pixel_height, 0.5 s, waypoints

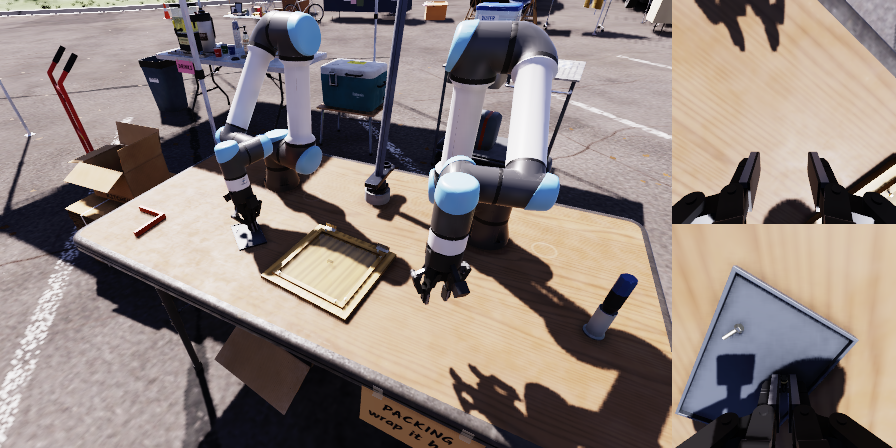R -316 743 997, 14 98 -10, 58 0 82, 6. L 214 622 554, 0 100 0, -98 0 -19, 40. Camera 773, -2 60 80, 100 3 0

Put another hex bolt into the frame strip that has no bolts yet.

R251224030500500500506 L435292151
